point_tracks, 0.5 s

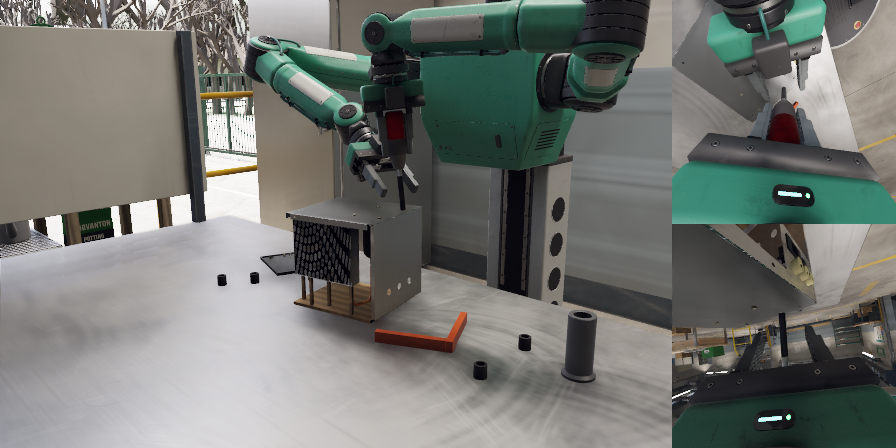R 118 -70 1160, 40 68 -61, 89 -13 43, 60. L 114 -141 1129, 12 97 22, 99 -12 1, 34. Camera 438, -3 -97 -24
0: (369.5, 148.7, 1.233)
1: (378.5, 188.8, 1.142)
2: (413.9, 184.4, 1.177)
10: (389.9, 82.1, 1.102)
11: (410.5, 145.8, 1.129)
12: (381.8, 149.4, 1.129)

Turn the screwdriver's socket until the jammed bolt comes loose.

0: (369.4, 148.7, 1.233)
1: (378.5, 188.9, 1.142)
2: (413.9, 184.4, 1.177)
10: (390.9, 82.6, 1.096)
11: (401.9, 147.6, 1.126)
12: (391.1, 148.8, 1.126)
